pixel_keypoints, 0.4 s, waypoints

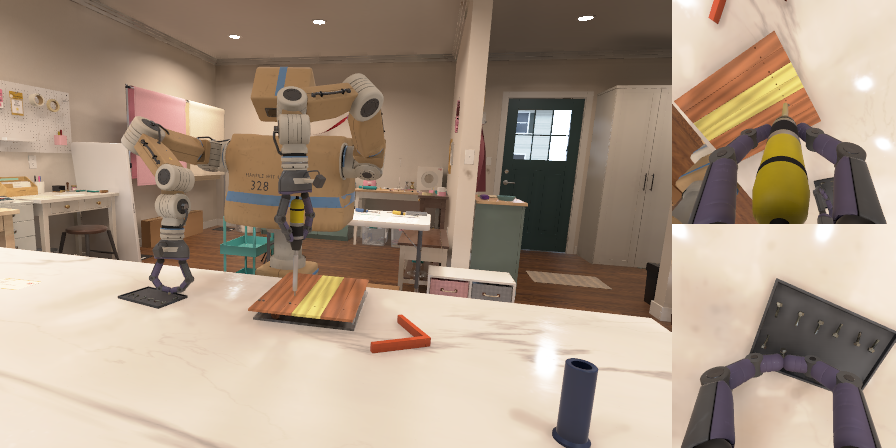R -439 187 1073, -5 100 6, -99 -5 9, 0, tips 0 -8 129, 0 6 129. L -90 24 926, 1 99 15, -63 12 -77, 25, tips 0 21 145, 0 -20 146. Base. Camera 378, 4 -99 -16

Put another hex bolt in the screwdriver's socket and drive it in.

R336536500340603500330603500t500502499i500498498 L460446500456525506465523494t500476489i500532485
